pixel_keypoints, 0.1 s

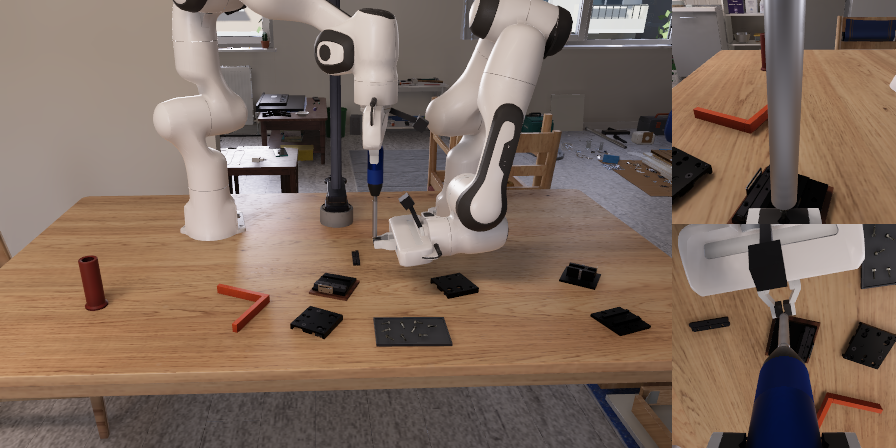R 83 -147 1167, 2 93 38, -14 38 -92, 35. L 97 41 1245, -100 8 0, -3 -38 92, 2. Camera 631, 0 -92 -38

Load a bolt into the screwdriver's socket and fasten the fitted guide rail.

R539313501538396488538400515 L594519500541522502542530497
